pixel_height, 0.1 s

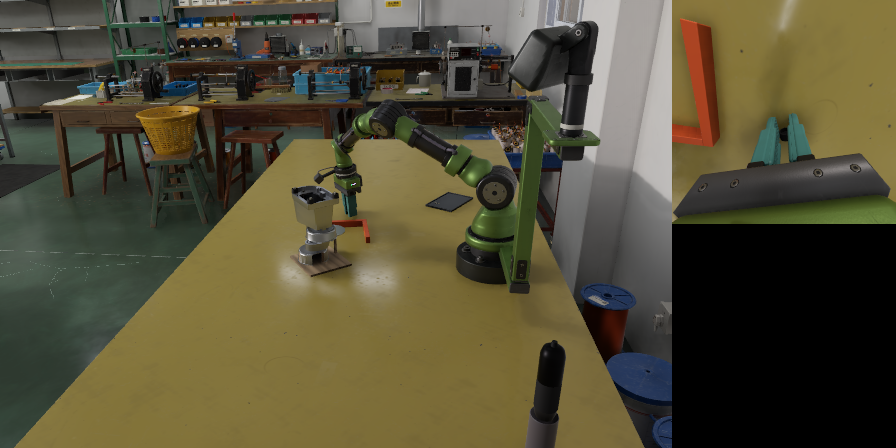R 23 634 1589, 9 99 4, -42 0 91, 16. Camera 648, -1 39 92, 100 4 0

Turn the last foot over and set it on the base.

R350209016500500500484
